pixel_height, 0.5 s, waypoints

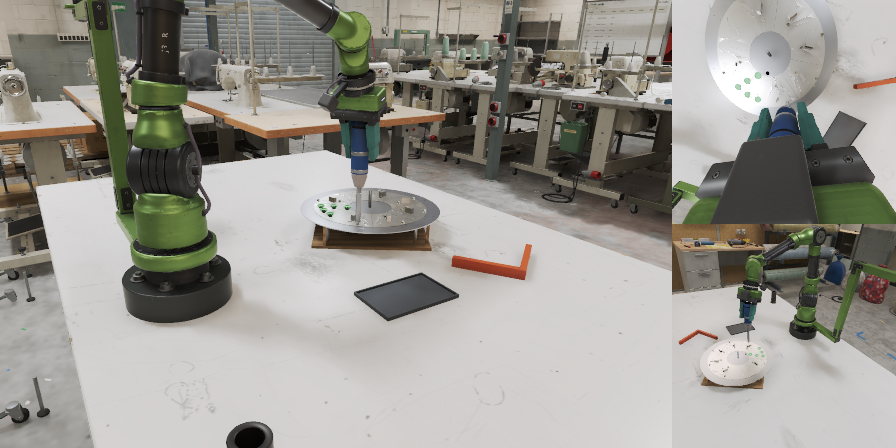R 52 201 933, 11 96 25, 91 0 -42, 38. Camera 401, 0 35 94, 100 -1 0

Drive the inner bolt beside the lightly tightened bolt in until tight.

R361149204500500500463
